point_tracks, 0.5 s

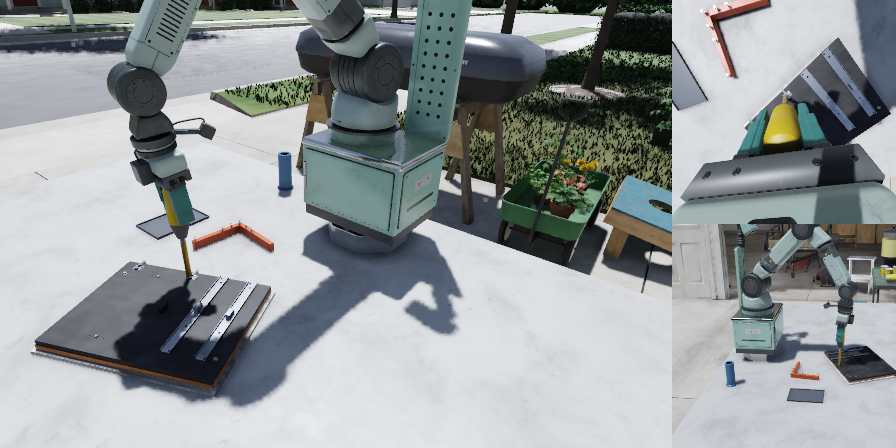R -284 -22 768, 8 82 56, 68 37 -63, 39. Camera 527, 3 -88 -48
0: (157.3, 150.2, 0.701)
1: (171.0, 205.5, 0.787)
2: (185.8, 216.9, 0.750)

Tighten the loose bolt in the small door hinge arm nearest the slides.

0: (157.9, 152.0, 0.702)
1: (172.5, 207.8, 0.786)
2: (184.7, 217.5, 0.754)
